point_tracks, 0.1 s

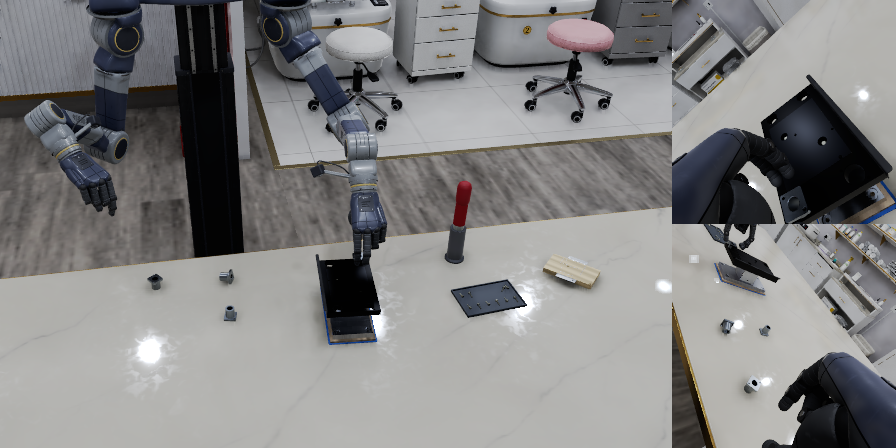R -532 -36 1768, 12 87 47, 78 21 -59, 18, tips 15 24 125, 15 70 125, 6 44 74, -10 40 66, -21 39 59. L 52 65 1733, -2 85 52, -13 -52 84, 41, tips 15 -18 124, 24 -75 125, 7 -75 125, -10 -41 65, -21 -39 59. Base. Camera 1149, 2 -82 -57
0: (90.0, 159.6, 1.711)
1: (99.0, 205.6, 1.779)
2: (108.9, 208.9, 1.757)
3: (0.015, 0.024, 0.125)
4: (0.015, 0.070, 0.125)
5: (0.006, 0.044, 0.074)
6: (-0.010, 0.040, 0.066)
7: (-0.021, 0.039, 0.059)
10: (360.1, 206.0, 1.671)
11: (356.0, 244.5, 1.759)
12: (360.3, 259.6, 1.707)
13: (0.015, -0.018, 0.124)
14: (0.024, -0.075, 0.125)
15: (0.007, -0.075, 0.125)
16: (-0.010, -0.041, 0.065)
17: (-0.021, -0.039, 0.059)
base: (0.000, 0.000, 0.000)

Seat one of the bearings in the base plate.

0: (90.0, 159.5, 1.711)
1: (99.0, 205.5, 1.779)
2: (108.8, 208.8, 1.757)
4: (0.016, 0.070, 0.125)
5: (0.006, 0.044, 0.075)
10: (359.9, 200.5, 1.660)
11: (355.8, 239.6, 1.749)
12: (360.2, 254.7, 1.697)
